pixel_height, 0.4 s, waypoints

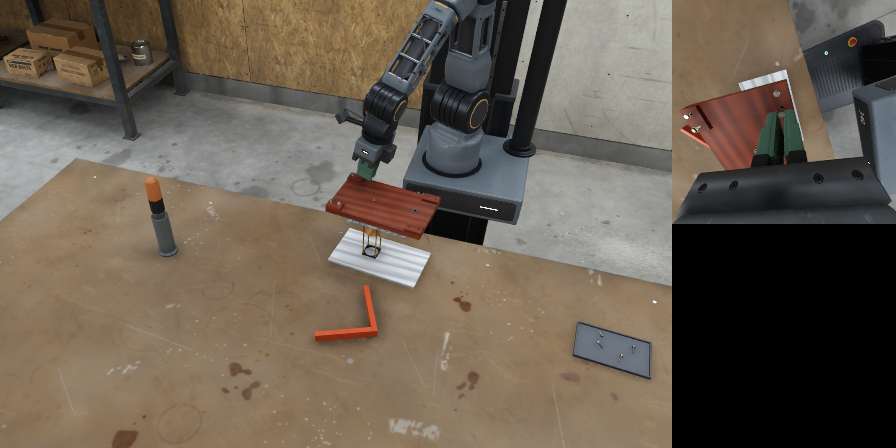R 72 778 1103, -17 98 9, 51 1 86, 6. Base. Camera 979, 0 65 76, 100 0 0

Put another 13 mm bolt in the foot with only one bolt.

R366173193500500500494 B500500500
